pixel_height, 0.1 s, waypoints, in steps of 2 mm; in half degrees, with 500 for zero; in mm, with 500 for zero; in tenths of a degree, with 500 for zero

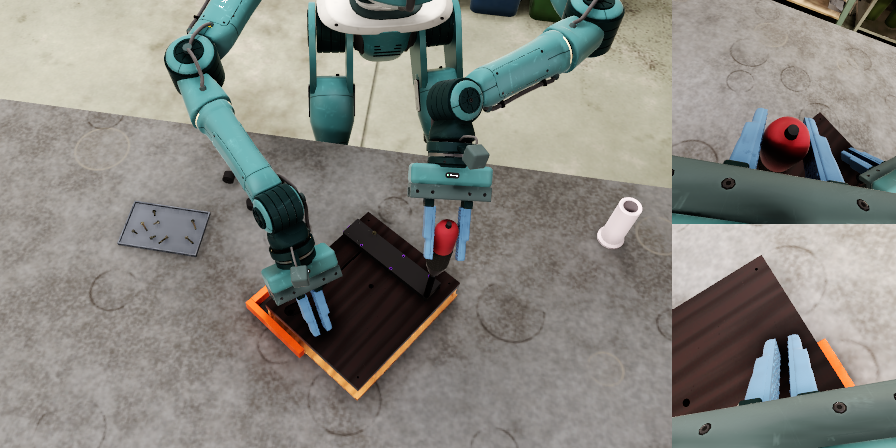R -22 1004 454, 29 80 -53, -89 1 -46, 10. L 156 828 487, -5 60 -80, -100 -2 5, 34. Base. Camera 1830, 0 84 54, 100 0 0

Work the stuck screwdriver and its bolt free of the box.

R315331398504500504501 L456252499501497501477 B500500500
